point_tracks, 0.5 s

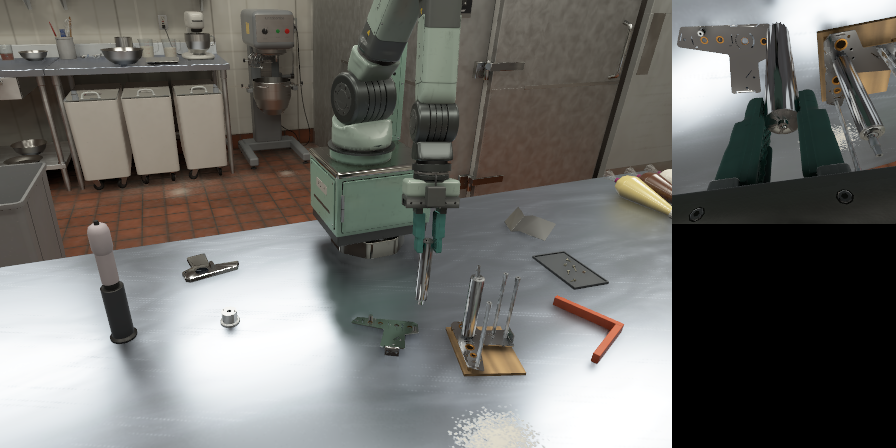R 171 39 840, -1 98 19, 100 0 4, 24. Camera 579, 1 -90 -44
0: (429.9, 179.6, 0.817)
1: (415.2, 244.3, 0.839)
2: (438.5, 244.1, 0.841)

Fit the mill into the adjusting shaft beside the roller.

0: (460.6, 184.4, 0.796)
1: (447.5, 250.5, 0.819)
2: (466.0, 250.4, 0.820)
